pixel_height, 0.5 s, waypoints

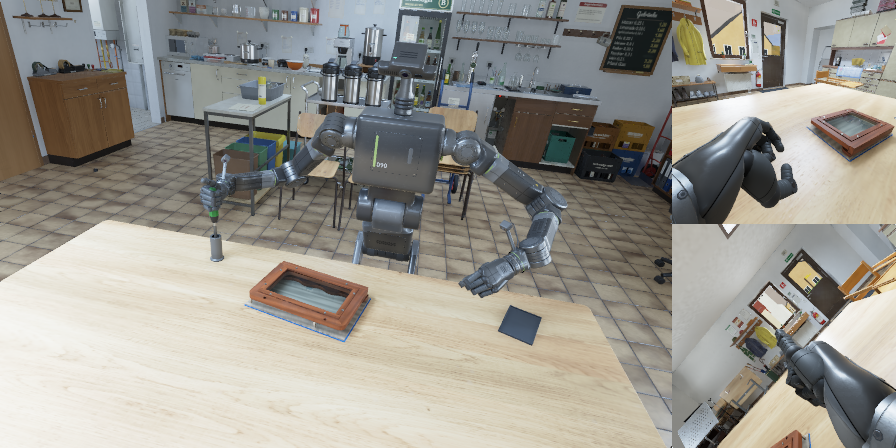R -319 528 1161, 63 -3 -77, -77 -14 -62, 0, tips 65 95 79, 22 36 63, 5 32 60, -12 30 58, -28 35 68. L 397 637 932, -66 71 25, 55 24 80, 9, tips 18 -30 106, 18 -64 108, 6 -43 74, -10 -41 66, -21 -39 59. Base. Camera 779, 3 45 89, 100 -7 0

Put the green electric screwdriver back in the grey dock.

R222213199501500500500t499501500i500502497m500505496r500504496l501501496 L460283142500500500499t500500500i500500500m500500500l500500500 B500500500
